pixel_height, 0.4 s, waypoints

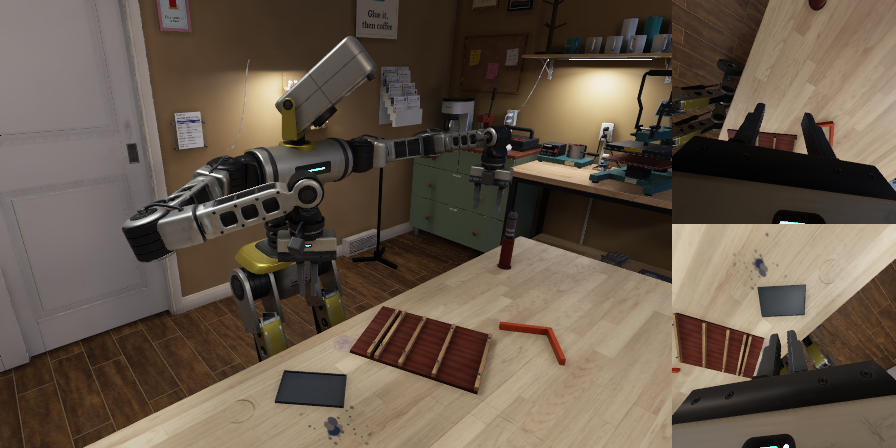R -55 424 734, 0 100 1, -100 0 -9, 11. L 455 400 1188, 0 100 -1, 83 0 -56, 52. Base. Camera 679, 0 36 93, 100 0 0

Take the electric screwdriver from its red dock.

R307288256 L506202257500463499500 B500500500
